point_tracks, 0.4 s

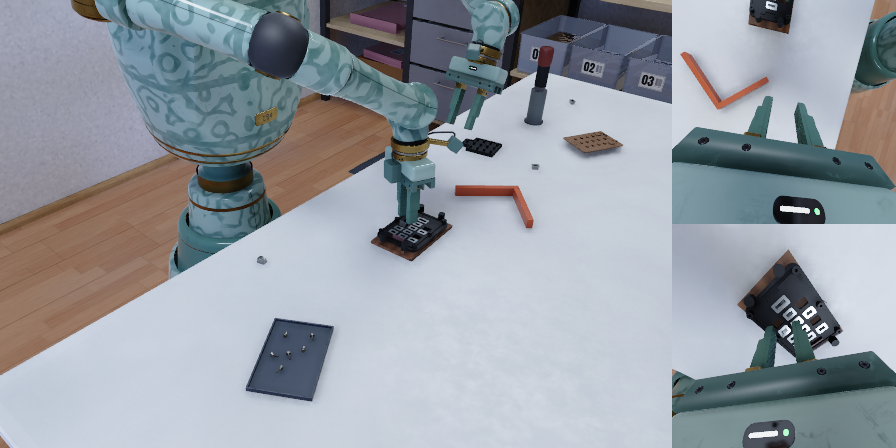R 136 -21 1199, 3 87 50, 38 45 -81, 23. L 258 -213 1304, -29 93 24, -75 -37 55, 32. Base. Camera 1446, 0 -83 -55
0: (408.7, 153.8, 1.139)
1: (401.4, 207.1, 1.217)
2: (412.2, 217.1, 1.182)
10: (479.3, 62.7, 1.276)
11: (449.0, 116.7, 1.319)
12: (470.5, 123.7, 1.290)
base: (0.000, 0.000, 0.000)

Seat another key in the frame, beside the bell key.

0: (408.8, 156.3, 1.142)
1: (401.6, 209.4, 1.220)
2: (412.4, 219.4, 1.184)
10: (479.3, 62.7, 1.276)
11: (448.9, 116.7, 1.319)
12: (470.5, 123.7, 1.290)
